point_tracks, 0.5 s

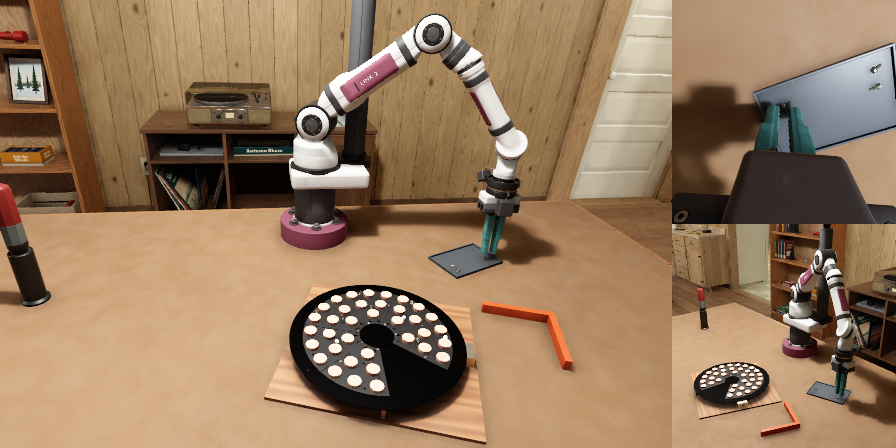R 359 57 993, -4 91 42, -100 0 -10, 10. Camera 520, 4 -89 -46
0: (498.1, 199.7, 0.943)
1: (493.9, 247.2, 0.994)
2: (481.9, 247.3, 0.991)

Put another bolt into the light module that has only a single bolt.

0: (501.4, 198.9, 0.946)
1: (496.4, 248.6, 0.987)
2: (483.3, 245.5, 0.998)
